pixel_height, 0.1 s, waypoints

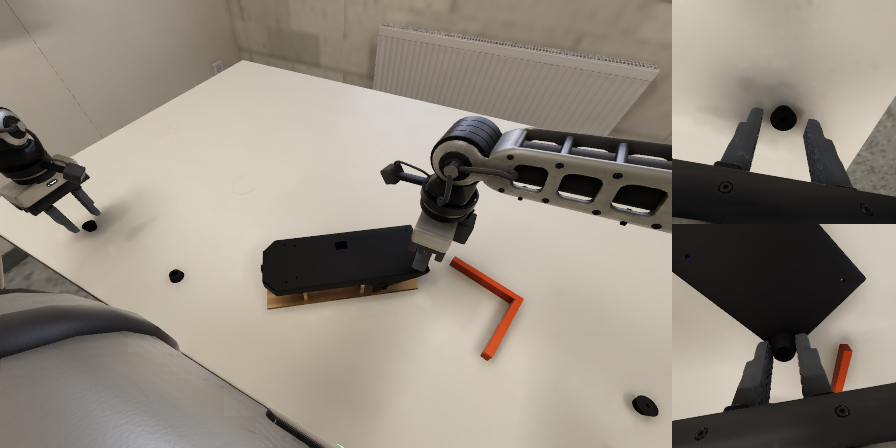R 145 404 269, 0 100 0, 45 0 89, 23. L -530 457 398, 0 100 0, -37 0 -93, 40. Base. Head 27 50. Camera 491, 0 77 64, 100 0 0

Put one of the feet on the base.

R422256085500500500477 L081217034500498501500 B500500500 E499500
